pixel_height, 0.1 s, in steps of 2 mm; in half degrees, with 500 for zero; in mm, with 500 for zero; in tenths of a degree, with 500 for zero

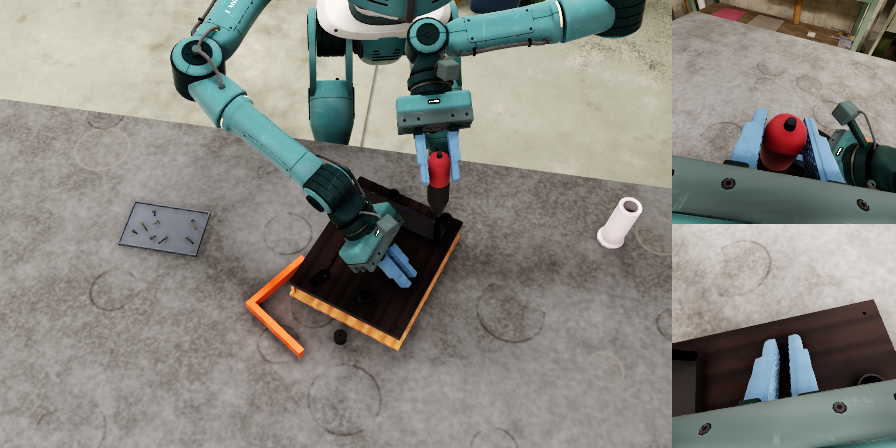R 120 1004 542, 61 71 -35, -49 -1 -87, 11. L 159 817 612, 9 41 -91, -99 10 -5, 34. Base. Camera 1830, 0 84 54, 100 0 0

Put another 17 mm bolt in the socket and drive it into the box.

R403282399503500503501 L436177504503500500476 B500500500
